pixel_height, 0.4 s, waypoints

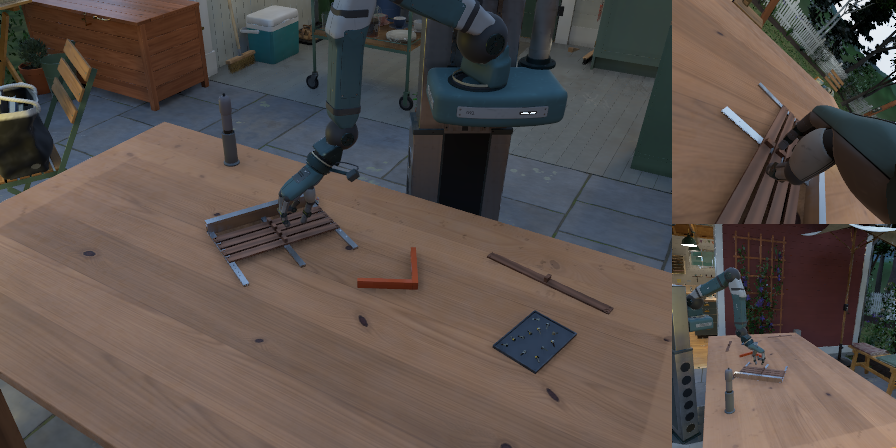R -107 823 1253, -9 100 4, -89 -6 -45, 14, tips 15 26 125, 15 67 126, 7 44 74. Base. Camera 880, -1 55 83, 100 1 0

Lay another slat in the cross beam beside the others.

R295219056500500500501t500500500i500500500m500500500 B500500500
